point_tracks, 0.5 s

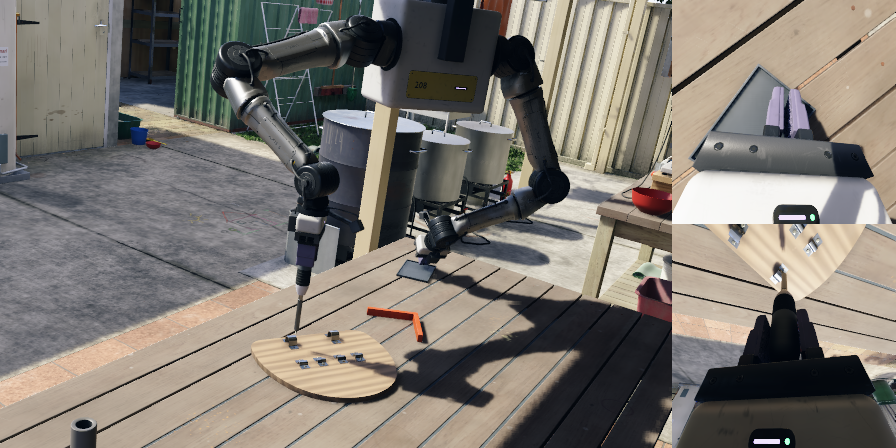R -63 72 1630, -13 94 30, -13 29 -95, 31. L 272 105 2336, -23 49 84, 97 6 23, 6. Base. Camera 801, 13 -94 -30
0: (312.9, 203.6, 1.594)
1: (307.9, 252.6, 1.654)
2: (304.0, 260.4, 1.606)
10: (436.0, 238.9, 2.235)
11: (426.7, 257.2, 2.339)
12: (418.8, 256.9, 2.333)
base: (0.000, 0.000, 0.000)

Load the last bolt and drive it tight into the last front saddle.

0: (312.8, 203.2, 1.593)
1: (306.6, 254.6, 1.639)
2: (305.1, 257.6, 1.620)
10: (435.5, 241.6, 2.235)
11: (427.0, 259.9, 2.340)
12: (417.5, 259.4, 2.332)
